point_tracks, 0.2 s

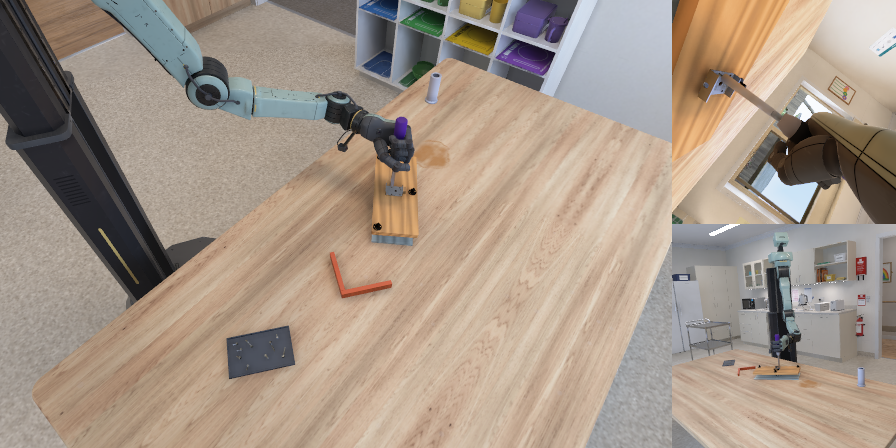R 171 -146 1069, 23 79 -57, 97 -15 18, 0, tips 44 75 124, 27 49 78, 7 48 78, -13 45 71. Base. Camera 945, 0 -63 -78
0: (388.3, 133.8, 1.138)
1: (398.8, 165.9, 1.068)
2: (406.3, 164.9, 1.071)
3: (0.044, 0.075, 0.124)
4: (0.027, 0.049, 0.078)
5: (0.007, 0.048, 0.078)
6: (-0.013, 0.045, 0.071)
base: (0.000, 0.000, 0.000)

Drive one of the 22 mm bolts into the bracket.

0: (389.0, 134.3, 1.137)
1: (399.6, 166.4, 1.067)
2: (407.0, 165.4, 1.070)
3: (0.044, 0.077, 0.123)
4: (0.027, 0.056, 0.069)
5: (0.007, 0.056, 0.071)
6: (-0.014, 0.052, 0.065)
